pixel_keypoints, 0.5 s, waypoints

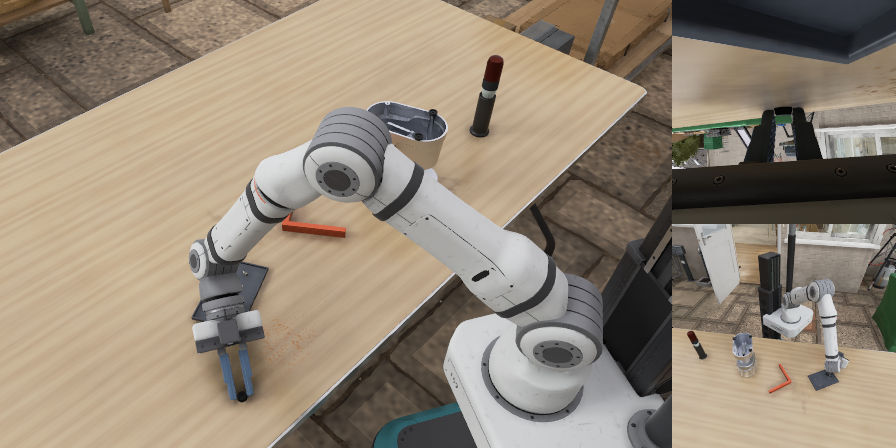R -157 273 973, 23 96 -17, 96 -20 19, 16. Base. Camera 1679, 1 -67 -74

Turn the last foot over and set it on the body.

R390640457395749493414742492 B500500500
